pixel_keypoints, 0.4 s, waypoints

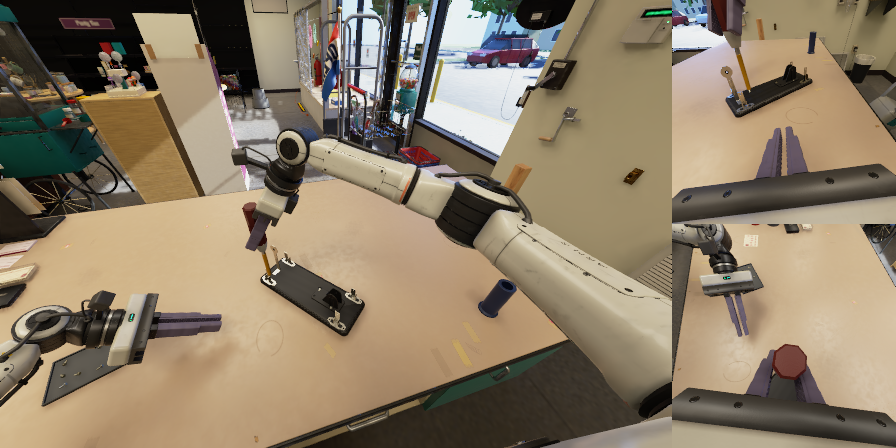R -195 36 535, -50 67 55, 1 -63 78, 30. L -284 232 525, 79 21 58, 41 52 -75, 8. Base. Head -14 40. Camera 574, 0 -77 -64

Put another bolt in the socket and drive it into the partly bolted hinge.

R438485550420539568422531523 L263652412330675450331656460 B500500500
